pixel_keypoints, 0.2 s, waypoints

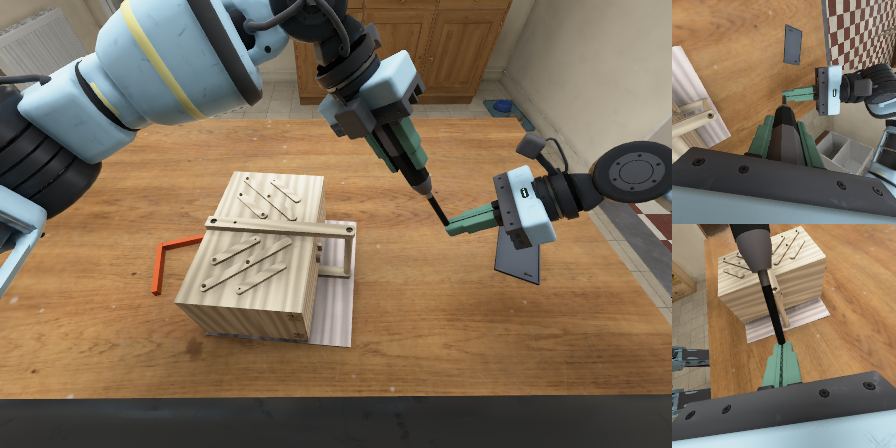R 193 4 458, -74 30 60, 20 -75 63, 1. L 94 -86 378, 59 60 54, 66 3 -75, 29. Base. Camera 582, 0 -62 -78

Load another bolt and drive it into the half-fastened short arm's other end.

R702462497616507499615495493 L521290502575403532562407474
